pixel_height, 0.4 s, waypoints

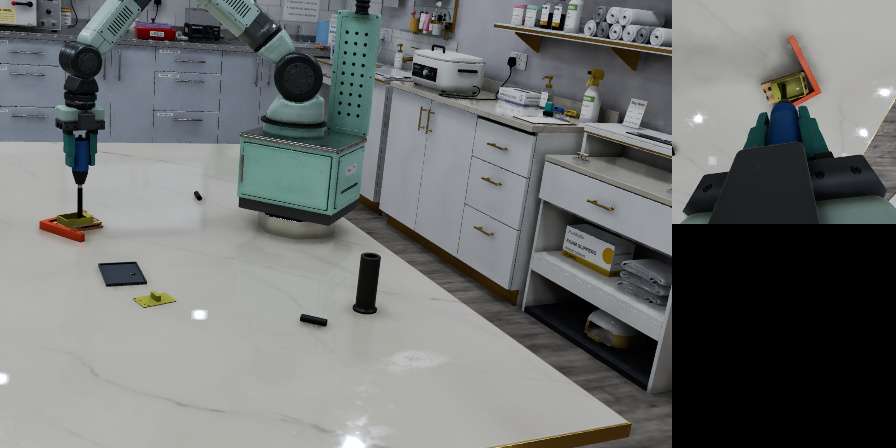R -538 434 1751, 0 100 0, -78 0 -63, 37. Camera 598, 3 29 96, 100 -10 0

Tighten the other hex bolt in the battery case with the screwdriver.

R079161160499501500463
